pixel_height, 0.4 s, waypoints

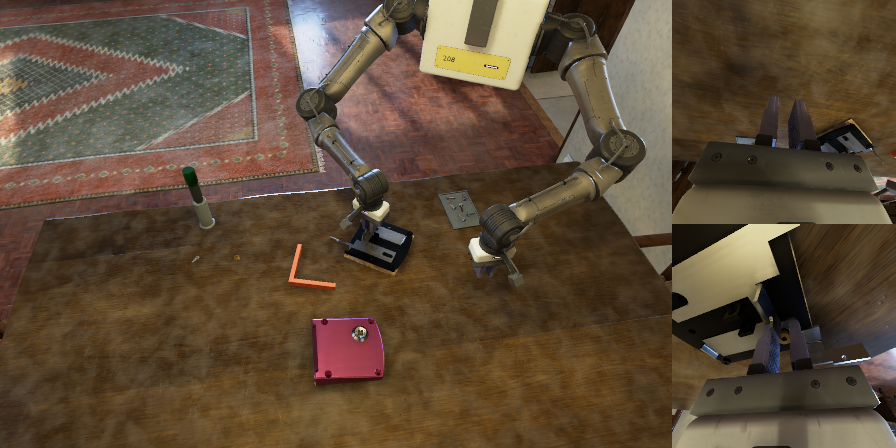R 91 1054 862, 5 100 5, -80 1 59, 16. L 362 964 639, 1 100 -2, -99 1 -14, 16. Base. Camera 1095, -1 77 63, 100 1 0

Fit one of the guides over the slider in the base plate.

R370224038500500500492 B500500500
